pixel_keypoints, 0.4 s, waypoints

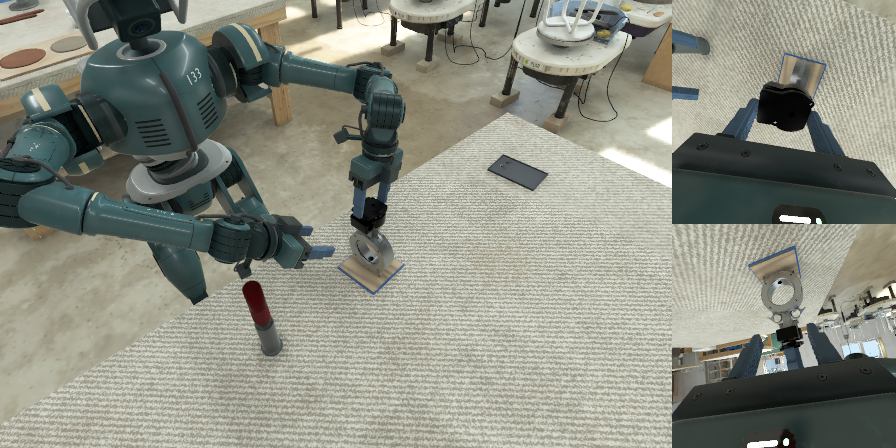R -38 34 828, 65 4 76, -62 -55 56, 62. L 73 -42 877, -7 77 63, 69 -42 59, 69. Base. Camera 836, -5 -68 -73

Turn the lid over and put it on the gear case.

L541398504545460502521483506
